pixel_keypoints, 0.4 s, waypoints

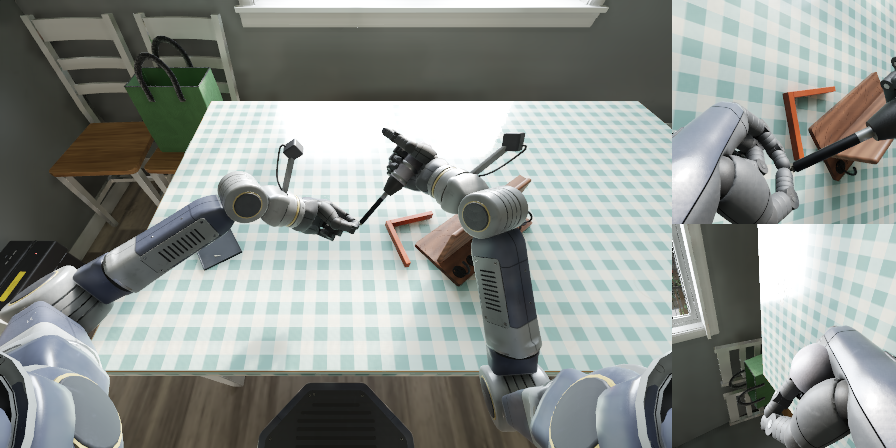R 103 -167 534, -76 -63 16, 26 -6 96, 0, tips 15 22 124, 21 28 115, 6 40 75, -10 38 74, -22 37 72. L 48 10 560, 90 44 6, -4 21 -98, 0, tips 17 -39 106, 19 -51 108, 7 -44 67, -10 -41 59, -21 -40 54. Base. Head 0 53. Camera 597, 0 -60 -80

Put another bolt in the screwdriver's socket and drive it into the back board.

R602425501551367502551371502t508526492i504484486m500500495r500502493l501503487 L469467500t500497499i500503499m500500500r500500500l500500500 B500500500
